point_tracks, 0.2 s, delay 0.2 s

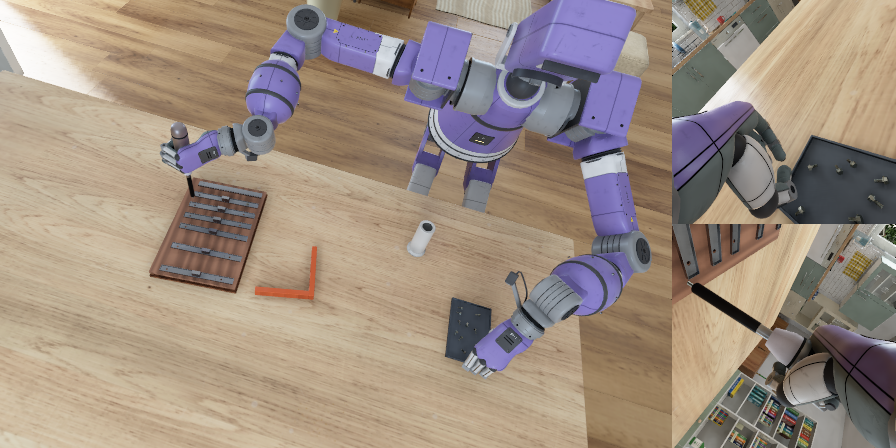R -389 -170 968, -91 -32 25, -41 77 -50, 0, tips 35 62 103, 20 36 70, 5 35 69, -9 32 64. L 295 293 929, -16 60 78, 76 -43 49, 1, tips 18 -35 106, 18 -59 108, 6 -44 74, -10 -40 66. Base. Camera 902, 13 -58 -81
0: (205.8, 162.2, 0.938)
1: (163.4, 143.7, 0.973)
2: (157.9, 149.8, 0.963)
3: (0.035, 0.062, 0.103)
4: (0.020, 0.036, 0.070)
5: (0.005, 0.035, 0.069)
6: (-0.009, 0.032, 0.064)
10: (498.5, 337.9, 0.835)
11: (475.7, 357.0, 0.934)
12: (469.8, 362.8, 0.923)
13: (0.018, -0.035, 0.106)
14: (0.018, -0.059, 0.108)
15: (0.006, -0.044, 0.074)
16: (-0.010, -0.040, 0.066)
base: (0.000, 0.000, 0.000)

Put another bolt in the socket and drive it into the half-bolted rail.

0: (207.9, 160.9, 0.942)
1: (165.7, 142.9, 0.978)
2: (160.3, 148.9, 0.968)
3: (0.034, 0.065, 0.102)
4: (0.021, 0.047, 0.058)
5: (0.005, 0.043, 0.058)
6: (-0.010, 0.041, 0.053)
10: (498.6, 337.9, 0.835)
11: (475.8, 357.0, 0.934)
12: (469.9, 362.7, 0.923)
14: (0.018, -0.058, 0.108)
